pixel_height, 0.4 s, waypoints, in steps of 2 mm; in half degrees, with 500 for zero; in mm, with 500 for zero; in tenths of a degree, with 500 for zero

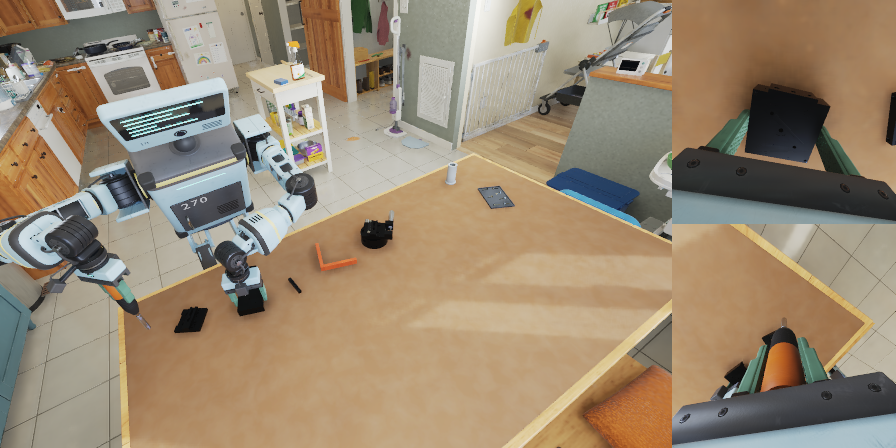R -624 616 536, 0 100 0, -97 0 26, 36. L -371 833 673, 0 100 4, 98 0 18, 82. Base. Camera 1617, -7 63 77, 99 11 0

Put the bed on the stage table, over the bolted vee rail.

R121295501500500500490 L248294403500500500490 B500500500
